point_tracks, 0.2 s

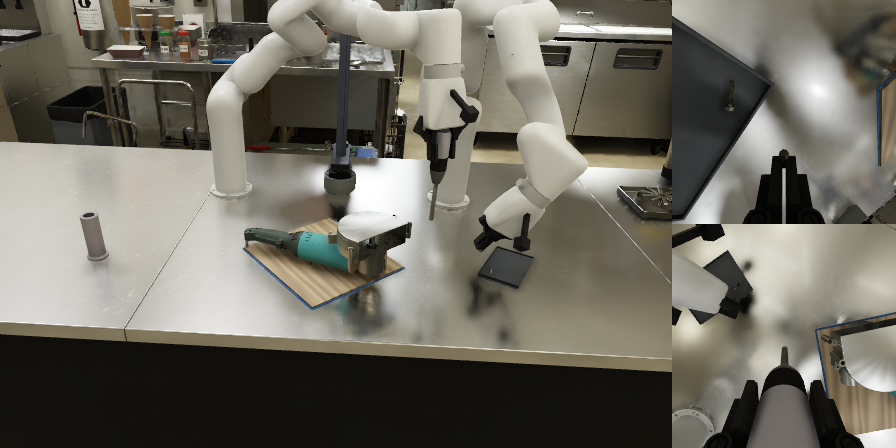R 230 -165 1120, 6 94 33, -90 19 -39, 38. L 352 38 1213, -54 66 52, -84 -40 -37, 2. Camera 674, 3 -88 -48
0: (440.7, 91.2, 1.081)
1: (450.9, 145.8, 1.131)
2: (429.2, 149.3, 1.109)
10: (520.4, 204.8, 1.151)
11: (480.0, 237.3, 1.209)
12: (486.8, 240.9, 1.218)

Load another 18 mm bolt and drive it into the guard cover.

0: (443.4, 92.9, 1.086)
1: (446.7, 148.3, 1.128)
2: (439.3, 149.5, 1.121)
10: (520.0, 204.9, 1.158)
11: (477.9, 235.8, 1.213)
12: (483.9, 240.2, 1.219)
